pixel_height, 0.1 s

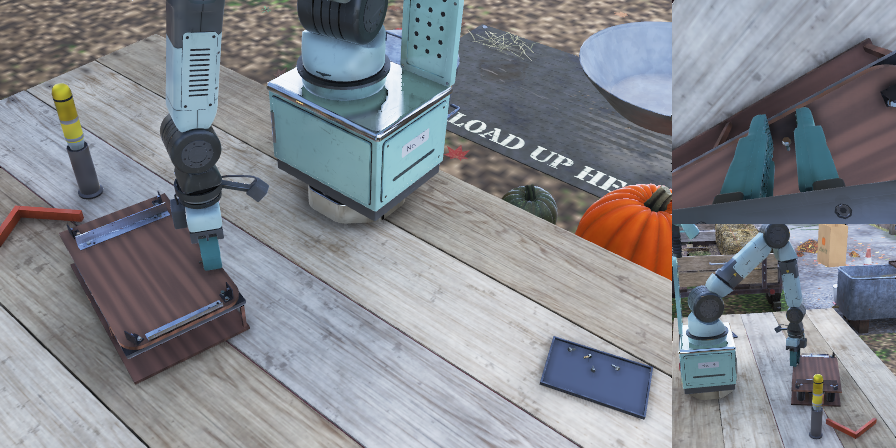R -209 784 826, 0 100 0, 23 0 -97, 21. Camera 871, -1 66 75, 100 1 0

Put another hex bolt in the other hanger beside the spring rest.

R210255087
